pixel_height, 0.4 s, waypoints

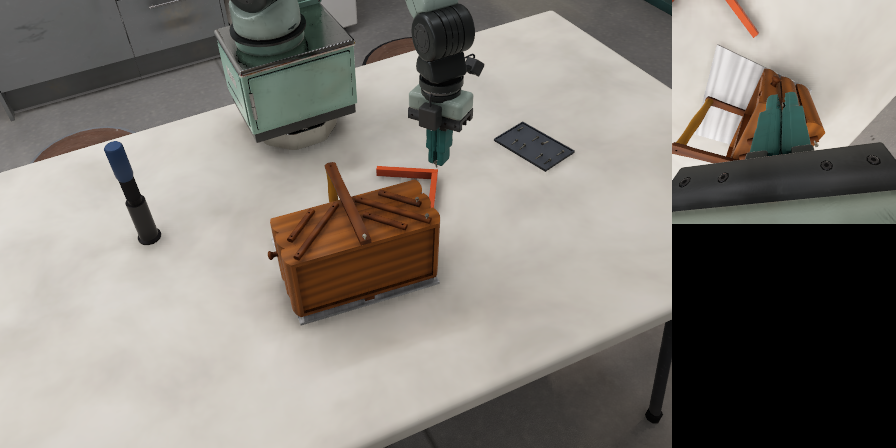R 124 710 869, 0 100 -7, 83 -4 -56, 6. Camera 920, -5 70 71, 100 8 0

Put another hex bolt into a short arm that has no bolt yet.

R413182218473492516494
